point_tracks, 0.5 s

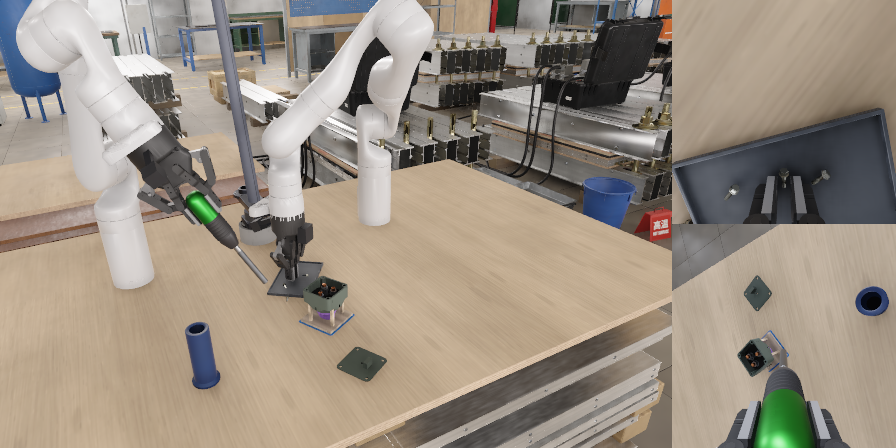R -222 -30 815, 51 74 44, -84 54 7, 32. L -102 104 1136, 3 90 43, 44 -39 81, 9. Camera 605, -3 -90 -43
0: (150.7, 146.4, 0.762)
1: (213.1, 196.3, 0.813)
2: (187.1, 213.7, 0.817)
10: (287.0, 220.8, 1.085)
11: (294.0, 265.1, 1.148)
12: (287.4, 271.1, 1.124)

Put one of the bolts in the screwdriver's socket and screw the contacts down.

0: (150.4, 146.0, 0.761)
1: (205.0, 201.2, 0.814)
2: (194.8, 207.9, 0.815)
10: (287.1, 221.0, 1.086)
11: (293.2, 266.2, 1.145)
12: (288.5, 270.5, 1.128)
